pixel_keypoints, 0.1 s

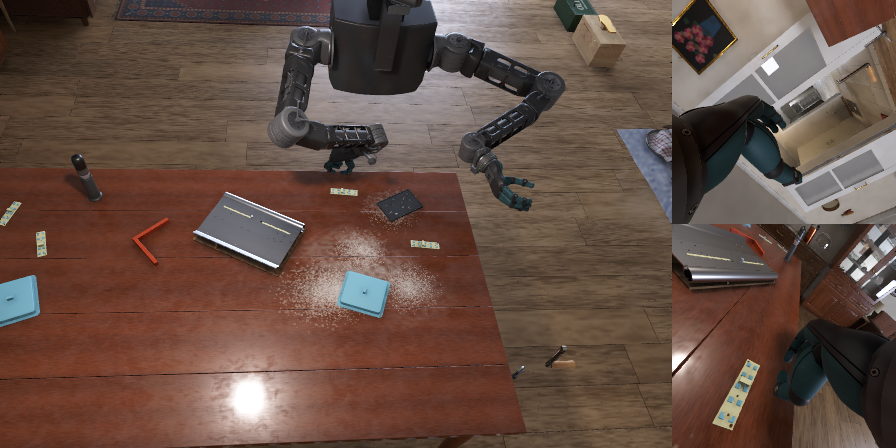R 6 -186 1839, -13 59 80, -99 -15 -5, 7, tips 17 31 106, 18 63 108, 6 43 74, -10 40 66. L 558 -82 1449, 93 34 -16, 37 -73 58, 75, tips 15 -2 125, 21 -92 126, 4 -92 125, -12 -92 122. Base. Camera 1419, 8 -59 -80

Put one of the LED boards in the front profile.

R506394501503427501499427501t499500500i499500500m500500500r500500500 L649436500691439502686476498t500500500i500500500m500500500r500500500
